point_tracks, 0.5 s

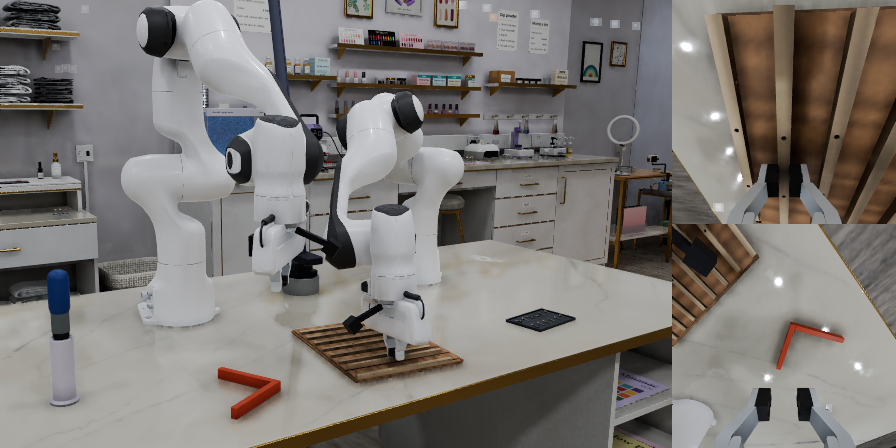R -98 101 1209, -1 98 18, -21 18 -96, 22. L 117 250 1343, 3 100 8, -44 -5 90, 8. Camera 509, 1 -98 -17
0: (278.9, 212.9, 1.187)
1: (282.5, 277.1, 1.229)
2: (275.6, 283.3, 1.189)
10: (393.0, 290.4, 1.334)
11: (390.9, 349.5, 1.356)
12: (398.3, 352.7, 1.331)

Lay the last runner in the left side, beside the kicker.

0: (279.0, 212.9, 1.187)
1: (282.6, 277.0, 1.229)
2: (275.6, 283.2, 1.188)
10: (391.0, 292.7, 1.340)
11: (391.9, 352.8, 1.353)
12: (397.2, 354.6, 1.335)
